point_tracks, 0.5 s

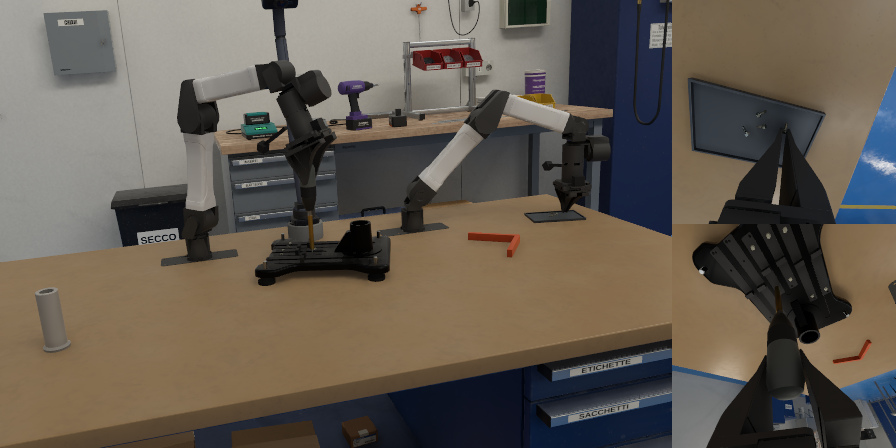R -67 -107 1462, 42 91 8, 40 -26 88, 37. L 667 -45 1824, 7 96 26, 100 -8 5, 6. Camera 1251, -6 -96 -26
0: (284.9, 130.4, 1.452)
1: (301.1, 179.9, 1.436)
2: (311.9, 175.1, 1.487)
10: (564.7, 167.0, 1.793)
11: (567.9, 207.2, 1.825)
12: (559.2, 207.9, 1.823)

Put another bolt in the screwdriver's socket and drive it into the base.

0: (285.5, 131.4, 1.452)
1: (302.6, 180.4, 1.441)
2: (311.6, 176.5, 1.482)
10: (563.9, 169.3, 1.793)
11: (565.9, 209.6, 1.825)
12: (559.1, 210.0, 1.824)
